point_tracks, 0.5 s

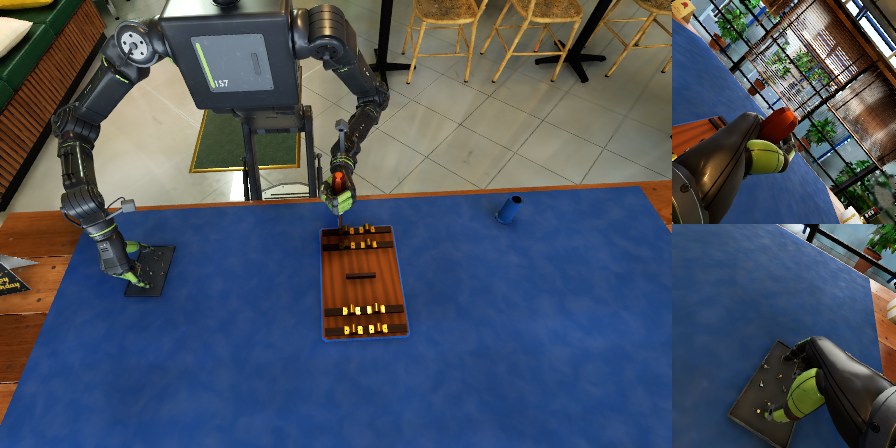R -499 115 886, 26 37 89, 9 91 -41, 53, tips 15 1 125, 15 93 126, 6 44 74, -10 40 66, -21 39 59. L -39 -40 764, -71 59 -39, -71 -53 47, 0, tips 35 -63 103, 20 -37 69, 6 -36 69, -9 -32 65, -21 -30 62. Base. Camera 824, -2 -53 -85
0: (108.1, 253.2, 0.780)
1: (149.0, 253.5, 0.901)
2: (145.2, 279.9, 0.872)
3: (0.015, 0.001, 0.125)
4: (0.015, 0.093, 0.126)
5: (0.006, 0.044, 0.074)
6: (-0.010, 0.040, 0.066)
7: (-0.021, 0.039, 0.059)
10: (353.9, 177.6, 0.811)
11: (315.1, 203.5, 0.769)
12: (321.0, 207.9, 0.759)
13: (0.035, -0.063, 0.103)
14: (0.020, -0.037, 0.069)
15: (0.006, -0.036, 0.069)
16: (-0.009, -0.032, 0.065)
17: (-0.021, -0.030, 0.062)
base: (0.000, 0.000, 0.000)

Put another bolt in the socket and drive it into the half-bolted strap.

0: (114.4, 253.0, 0.779)
1: (154.4, 253.2, 0.901)
2: (150.8, 279.8, 0.871)
3: (0.015, 0.000, 0.125)
4: (0.015, 0.094, 0.125)
10: (353.8, 177.2, 0.810)
11: (315.0, 203.4, 0.769)
12: (321.0, 207.8, 0.759)
13: (0.035, -0.066, 0.102)
14: (0.021, -0.047, 0.058)
15: (0.005, -0.046, 0.058)
16: (-0.011, -0.043, 0.052)
17: (-0.022, -0.041, 0.046)
